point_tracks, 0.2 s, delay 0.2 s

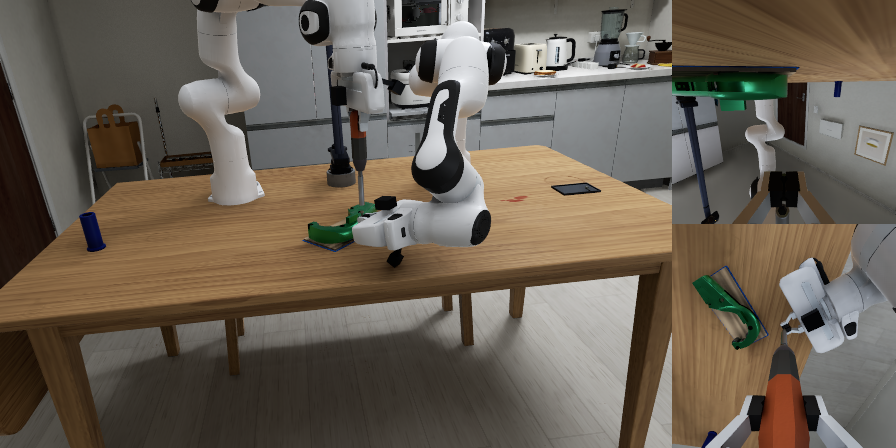R 49 -216 1034, 7 92 38, 34 33 -88, 30. L 69 -11 1109, -75 -6 65, -63 34 -70, 3. Camera 519, -7 -92 -38
0: (354.3, 64.0, 0.989)
1: (353.2, 120.9, 1.056)
2: (362.2, 124.4, 1.012)
10: (409.4, 221.2, 1.031)
11: (361.8, 219.7, 1.101)
12: (367.7, 216.4, 1.117)

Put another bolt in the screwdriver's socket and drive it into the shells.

0: (354.2, 69.3, 0.992)
1: (355.7, 126.8, 1.046)
2: (359.2, 128.3, 1.028)
10: (409.4, 221.1, 1.031)
11: (362.2, 219.4, 1.102)
12: (367.4, 216.5, 1.116)
